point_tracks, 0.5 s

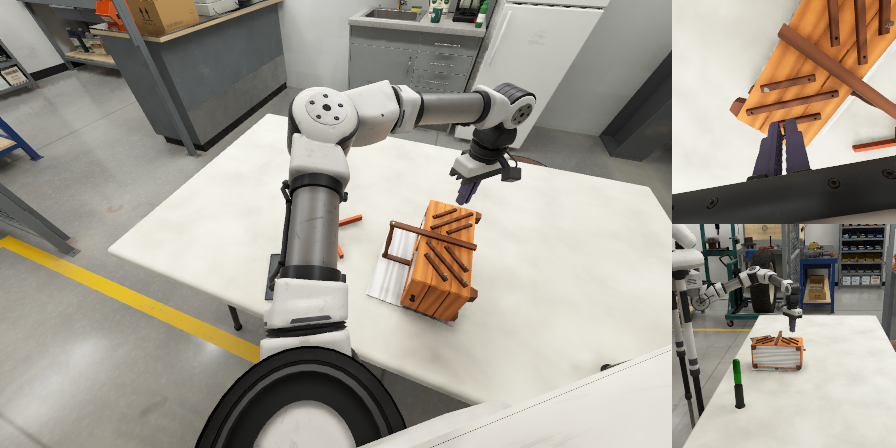R 315 -63 629, 1 68 73, -92 29 -26, 6. Base. Head -16 49. Camera 658, 0 -65 -76
0: (482.8, 155.1, 0.541)
1: (466.7, 196.2, 0.632)
2: (458.4, 199.0, 0.626)
base: (0.000, 0.000, 0.000)
head: (-0.277, 0.857)

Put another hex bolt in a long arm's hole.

0: (498.7, 161.4, 0.559)
1: (479.3, 199.5, 0.653)
2: (472.1, 202.0, 0.647)
head: (-0.276, 0.857)
